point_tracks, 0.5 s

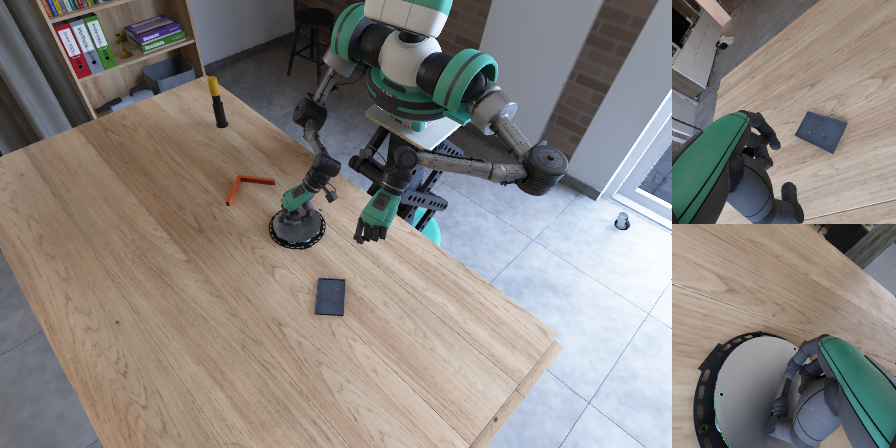R -121 -4 1325, -1 66 75, -95 23 -21, 11, tips 17 28 106, 18 65 108, 7 45 63, -10 43 56, -22 41 51. L 86 28 1095, -2 66 75, 60 -59 54, 26, tips 16 -19 106, 16 -75 107, 6 -44 74, -10 -40 66, -21 -39 60. Base. Camera 1774, 1 -66 -75
0: (293.4, 194.4, 1.235)
1: (300.8, 220.6, 1.329)
2: (291.1, 222.9, 1.322)
3: (0.017, 0.028, 0.106)
4: (0.018, 0.065, 0.108)
5: (0.007, 0.045, 0.063)
6: (-0.010, 0.043, 0.056)
7: (-0.022, 0.041, 0.051)
10: (372.4, 201.2, 1.005)
11: (373.4, 228.6, 1.107)
12: (363.5, 239.5, 1.082)
13: (0.016, -0.019, 0.106)
14: (0.016, -0.075, 0.107)
15: (0.006, -0.044, 0.074)
16: (-0.010, -0.040, 0.066)
17: (-0.021, -0.039, 0.060)
base: (0.000, 0.000, 0.000)

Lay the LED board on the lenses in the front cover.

0: (293.6, 195.2, 1.237)
1: (299.2, 221.7, 1.329)
2: (293.0, 223.2, 1.325)
3: (0.017, 0.036, 0.104)
4: (0.019, 0.056, 0.103)
10: (372.5, 201.1, 1.005)
11: (373.4, 228.6, 1.107)
12: (363.6, 239.4, 1.082)
16: (-0.010, -0.041, 0.065)
